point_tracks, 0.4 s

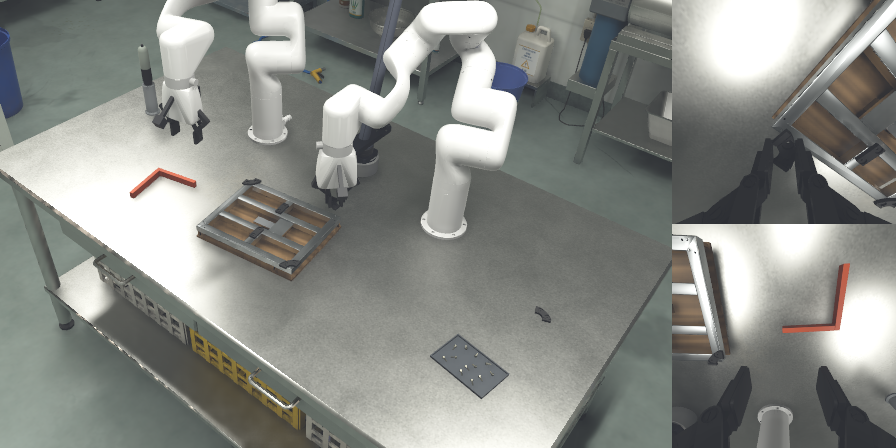R -401 -247 1840, -4 75 66, -87 -34 34, 68. L -2 -70 1786, -4 76 65, -99 7 -14, 23. Camera 1989, 3 -75 -66
0: (180.5, 91.6, 1.761)
1: (198.7, 135.9, 1.825)
2: (172.4, 126.1, 1.855)
10: (335.8, 158.1, 1.708)
11: (325.9, 196.5, 1.783)
12: (342.3, 195.4, 1.789)

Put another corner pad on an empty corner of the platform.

0: (180.6, 91.6, 1.761)
1: (198.7, 135.8, 1.825)
2: (172.4, 126.0, 1.855)
10: (333.6, 151.1, 1.731)
11: (325.8, 189.3, 1.807)
12: (338.5, 187.7, 1.814)
